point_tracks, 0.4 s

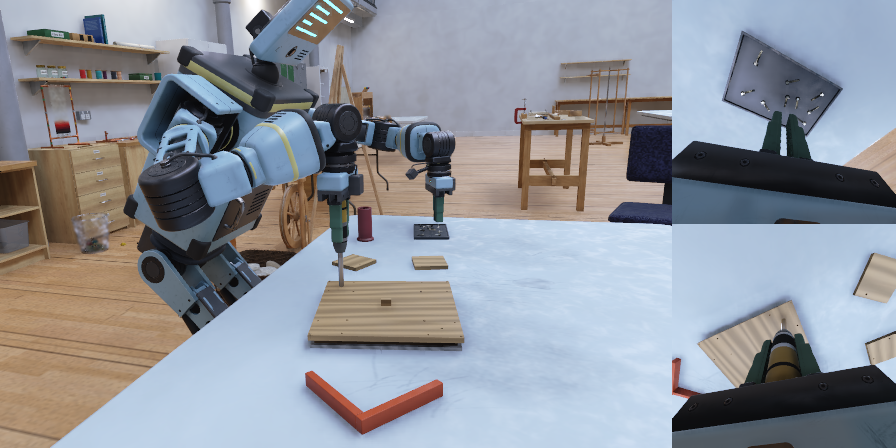R 8 18 967, 3 97 25, 30 -25 92, 30. L 293 -19 1445, 4 97 24, -10 -24 97, 9. Base. Camera 385, -4 -97 -24
0: (337.1, 170.0, 0.937)
1: (335.3, 235.7, 0.944)
2: (343.0, 228.9, 0.990)
10: (437.5, 174.7, 1.415)
11: (435.8, 215.1, 1.459)
12: (438.8, 217.4, 1.431)
base: (0.000, 0.000, 0.000)

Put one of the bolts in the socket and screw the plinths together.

0: (337.3, 172.2, 0.937)
1: (337.3, 235.7, 0.958)
2: (340.4, 232.9, 0.977)
10: (437.3, 175.4, 1.415)
11: (435.6, 215.8, 1.458)
12: (438.6, 218.2, 1.430)
